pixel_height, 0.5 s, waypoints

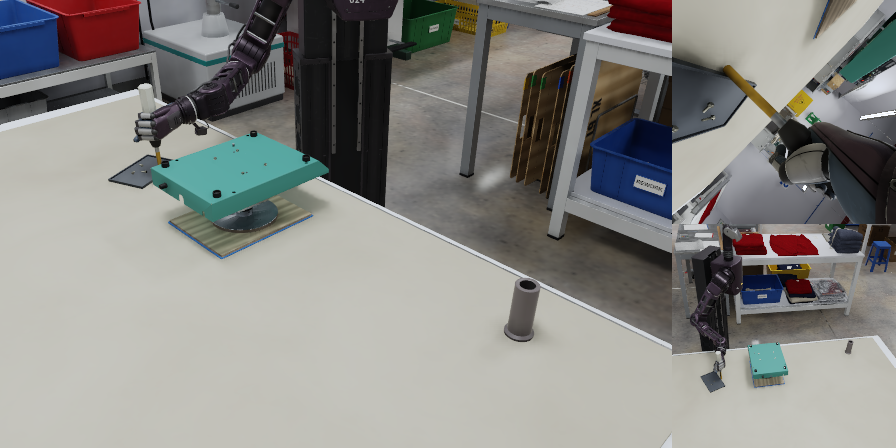R -459 588 1387, -99 9 5, -4 14 -99, 0, tips 29 53 86, 17 31 58, 4 29 58, -7 26 54, -18 25 52. Base. Camera 705, 0 51 86, 100 -1 0

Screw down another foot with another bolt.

R122126117501500501500t499503499i500508490m500510490r499511490l500509486 B500500500
